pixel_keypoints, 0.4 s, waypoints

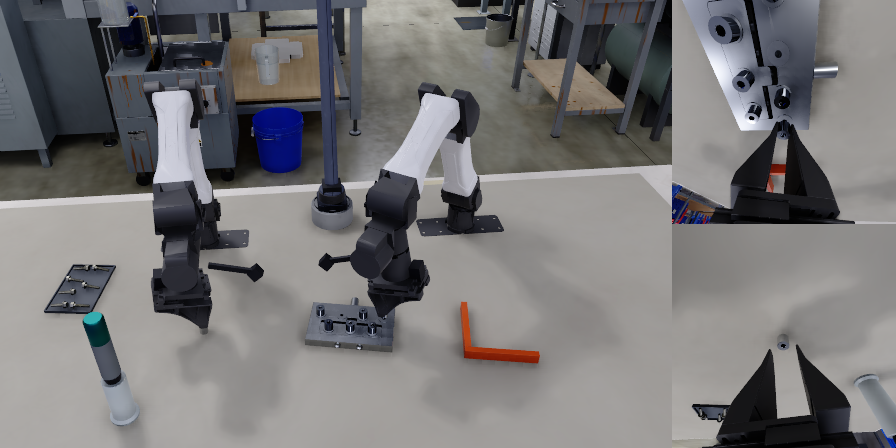R -252 177 1153, -17 84 52, 32 55 -77, 31. L 88 162 1159, 19 85 49, 39 -52 76, 15. Camera 847, -1 -81 -58

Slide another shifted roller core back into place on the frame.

R371562500366624500369651500 L534552503548620502543636506
